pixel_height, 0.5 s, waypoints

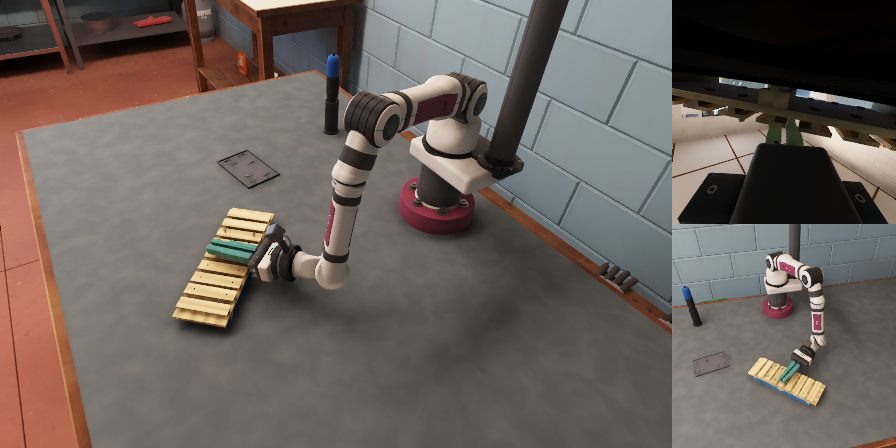R -210 631 646, -93 13 35, -34 6 -94, 6. Camera 685, 3 66 75, 100 -4 0

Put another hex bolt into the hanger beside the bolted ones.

R215248049500500500494
